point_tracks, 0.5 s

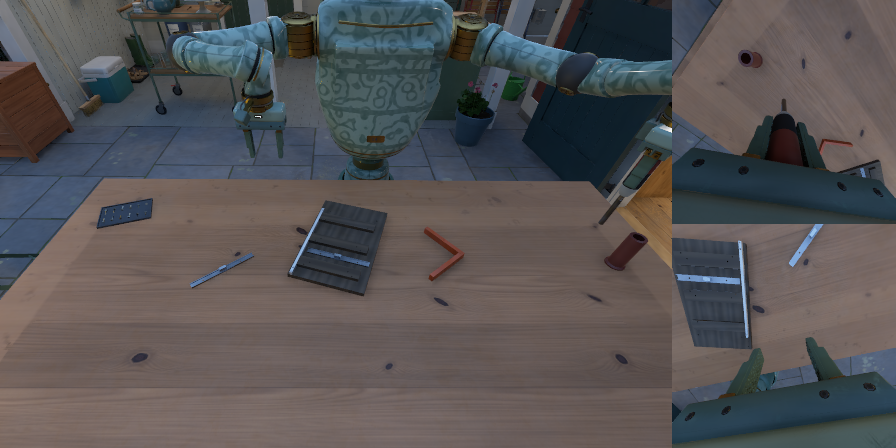R -175 -181 826, -1 72 70, -100 -1 0, 59. L 632 -96 688, -1 72 69, -83 38 -41, 32. Base. Camera 690, 1 -72 -69
0: (258.3, 105.1, 0.743)
1: (281.3, 151.4, 0.826)
2: (249.8, 151.0, 0.826)
10: (678.7, 124.2, 0.605)
11: (630.7, 181.4, 0.677)
12: (641.7, 173.5, 0.699)
base: (0.000, 0.000, 0.000)

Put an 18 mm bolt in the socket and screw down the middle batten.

0: (257.9, 105.0, 0.743)
1: (281.0, 151.3, 0.827)
2: (249.5, 150.9, 0.827)
10: (678.4, 123.2, 0.604)
11: (631.7, 179.8, 0.679)
12: (640.6, 173.4, 0.696)
base: (0.005, -0.137, -0.002)
